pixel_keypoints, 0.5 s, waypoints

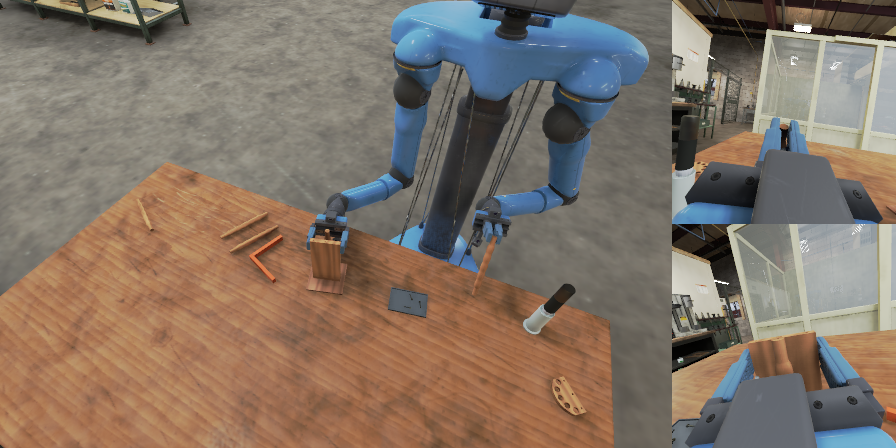R -29 62 993, -15 58 -80, -99 -11 11, 86. L 426 35 932, -31 39 -87, -95 -22 24, 13. Base. Camera 1724, -1 -65 -76

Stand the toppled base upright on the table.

R495495501506534501473529501 L652493500652517498660519502 B500500500
